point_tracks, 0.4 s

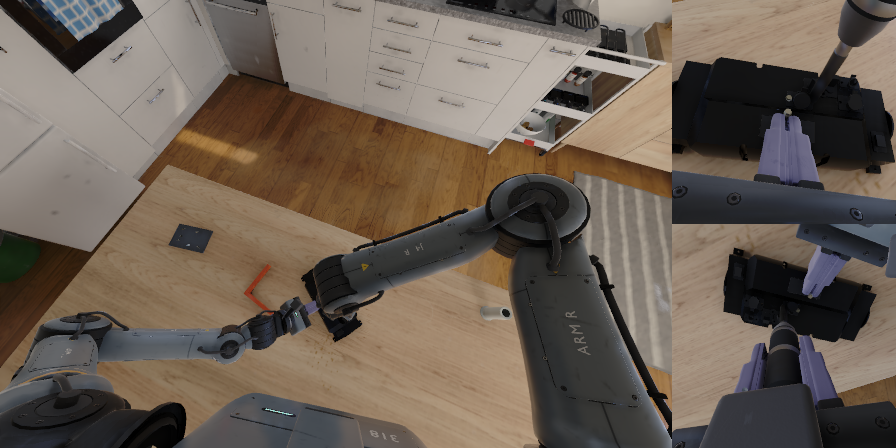R 5 223 636, -2 38 93, -83 -53 20, 30. L -58 270 753, 68 -10 73, 48 81 -34, 2. Base. Head 10 68. Camera 865, 0 -38 -93
0: (337.7, 298.7, 0.525)
1: (344.0, 306.7, 0.631)
2: (329.3, 296.2, 0.641)
10: (288.0, 317.8, 0.665)
11: (319.1, 306.4, 0.749)
12: (316.2, 300.3, 0.756)
base: (0.000, 0.000, 0.000)
head: (0.176, 1.185)

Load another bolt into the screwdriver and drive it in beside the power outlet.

0: (337.6, 298.8, 0.529)
1: (339.6, 303.7, 0.638)
2: (333.5, 299.3, 0.642)
10: (288.1, 317.6, 0.668)
11: (318.9, 306.1, 0.752)
12: (316.2, 300.6, 0.759)
head: (0.179, 1.186)
